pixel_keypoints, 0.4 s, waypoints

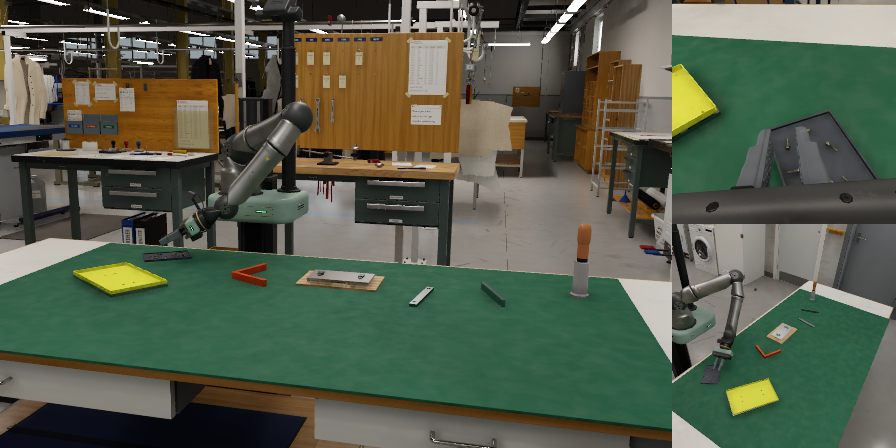R -543 53 2102, -88 47 2, -8 -19 98, 21. Base. Camera 532, 1 -98 -20

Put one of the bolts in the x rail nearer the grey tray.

R360511503326539503328534503
